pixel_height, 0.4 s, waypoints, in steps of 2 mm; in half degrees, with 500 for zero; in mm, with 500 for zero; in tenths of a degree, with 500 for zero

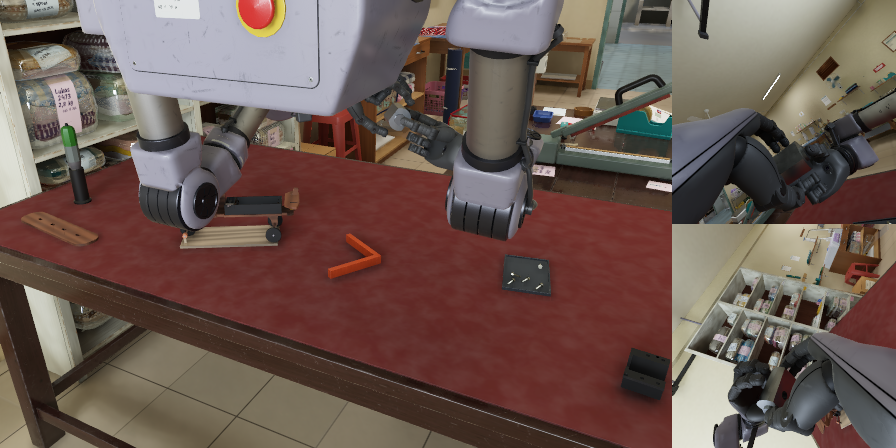R 127 283 1062, -91 -41 -5, -8 5 100, 51, tips 15 14 124, 23 79 126, 5 79 125, -12 43 56, -28 40 51. L 109 276 1064, 79 62 5, -61 79 -8, 59, tips 15 -10 125, 24 -84 126, 5 -84 125, -11 -40 66, -27 -38 60. Base. Camera 1391, 0 43 90, 100 1 0

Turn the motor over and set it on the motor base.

R403117555500500500485t505537490i499482497m500479493r500500500l500500500 L395115556500500500496t500496500i500501500m500503500r500500500l500500500
